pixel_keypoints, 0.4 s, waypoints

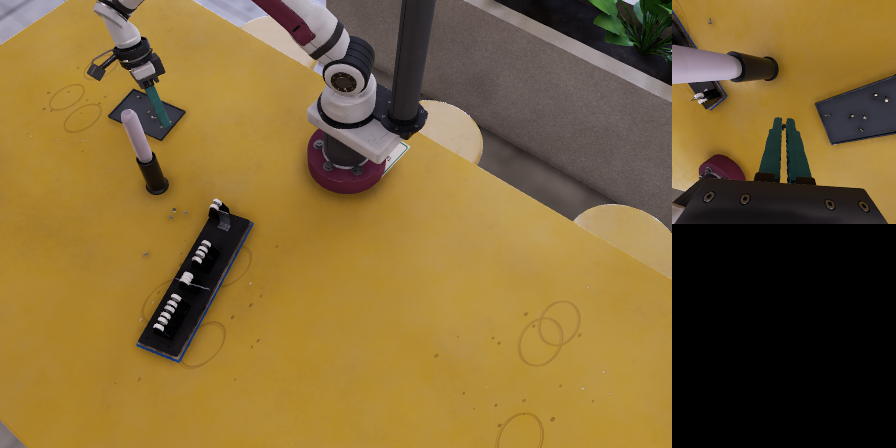R -360 -218 1325, 20 72 66, -48 -51 71, 6. Camera 1875, 0 -52 -85

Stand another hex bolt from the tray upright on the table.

R319270467343359442338359440
